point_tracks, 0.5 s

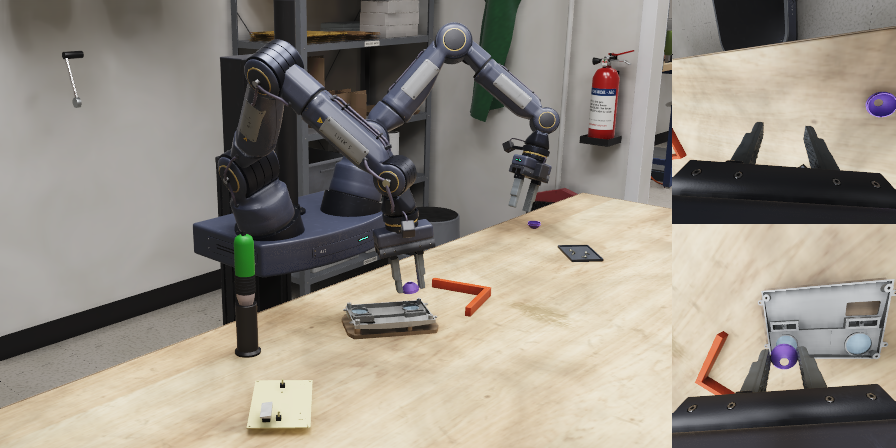R 147 119 1623, 15 94 30, -97 20 -12, 34. L 479 -50 2127, -27 96 3, 74 19 64, 50. Base. Camera 644, 0 -96 -28
0: (401.2, 226.1, 1.587)
1: (422.1, 280.2, 1.626)
2: (395.9, 285.8, 1.620)
10: (532.3, 159.1, 2.123)
11: (527.5, 206.4, 2.149)
12: (511.3, 201.0, 2.104)
base: (0.000, 0.000, 0.000)

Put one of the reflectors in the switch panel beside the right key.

0: (401.0, 229.5, 1.589)
1: (419.6, 284.1, 1.627)
2: (398.1, 288.7, 1.622)
10: (536.8, 161.5, 2.184)
11: (541.4, 203.8, 2.235)
12: (523.7, 206.8, 2.194)
